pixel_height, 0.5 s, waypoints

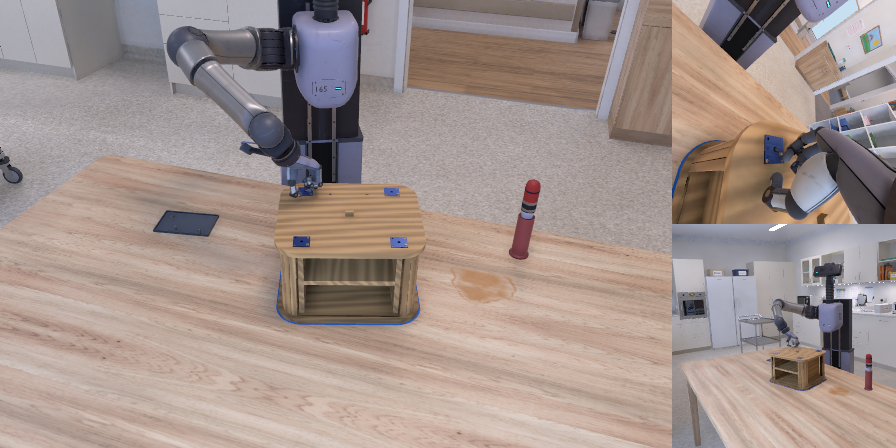R -62 722 1184, 7 98 -17, 71 7 70, 10, tips 14 23 90, 15 55 91, 6 36 62, -9 34 55. Base. Camera 912, 0 56 83, 100 -1 0

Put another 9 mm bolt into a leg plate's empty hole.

R300192192500500500501t500500501i500500500m500500500r500500500 B500500500
